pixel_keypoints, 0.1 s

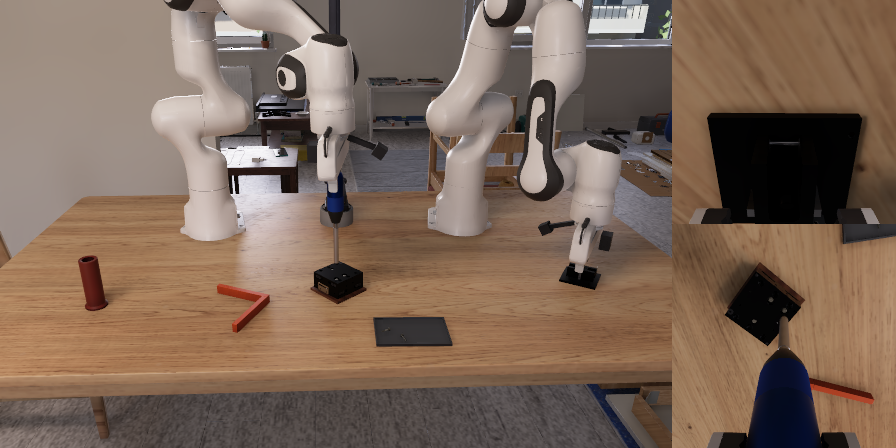R -2 -88 1137, 4 91 41, -14 41 -90, 34. L 584 89 1306, 1 93 38, 53 -32 78, 49. Camera 631, 0 -92 -38

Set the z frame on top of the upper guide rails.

R496349500499432486497437513 L752486501746548501741565501
